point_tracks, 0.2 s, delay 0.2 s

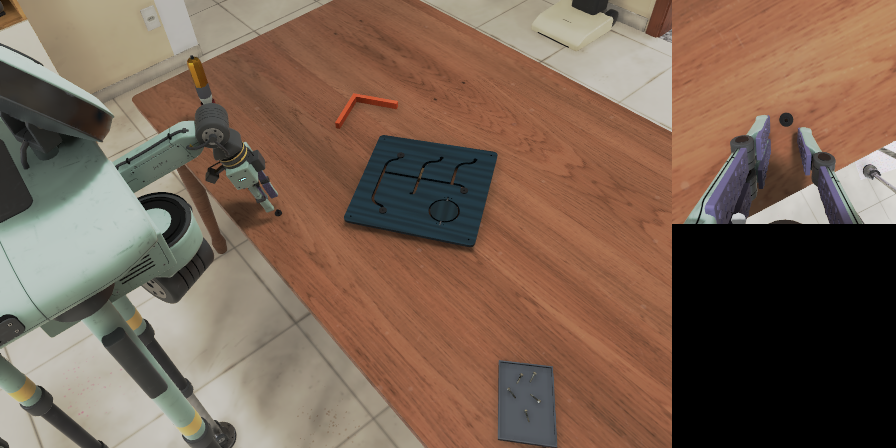R -162 -58 1339, 36 57 73, 13 75 -65, 28. Base. Camera 1014, -11 -64 -76
0: (241.0, 165.0, 1.251)
1: (265.2, 191.0, 1.355)
2: (266.3, 205.8, 1.324)
base: (0.000, 0.000, 0.000)

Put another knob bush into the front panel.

0: (244.1, 169.6, 1.249)
1: (265.2, 194.6, 1.355)
2: (270.8, 207.1, 1.327)
